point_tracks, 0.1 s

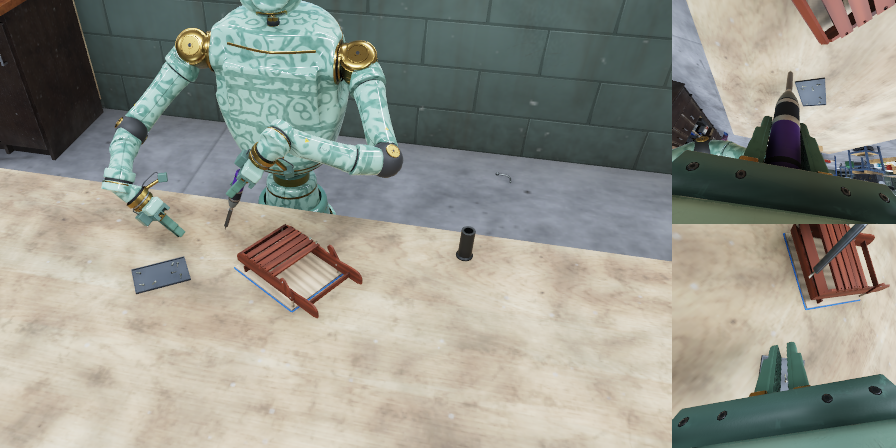R -432 22 1705, 64 64 43, 55 0 -83, 9. L -268 -94 1623, -62 54 56, -13 63 -76, 32. Base. Camera 1214, 0 -76 -65
0: (143.8, 202.4, 1.654)
1: (175.8, 230.8, 1.717)
2: (179.5, 230.9, 1.693)
10: (258.0, 159.4, 1.555)
11: (229.9, 193.0, 1.603)
12: (235.0, 181.3, 1.642)
base: (0.000, 0.000, 0.000)

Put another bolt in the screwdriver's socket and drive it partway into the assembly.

0: (146.4, 204.7, 1.649)
1: (174.6, 235.7, 1.714)
2: (181.1, 233.5, 1.696)
10: (274.2, 154.6, 1.550)
11: (251.5, 187.5, 1.613)
12: (253.4, 182.9, 1.629)
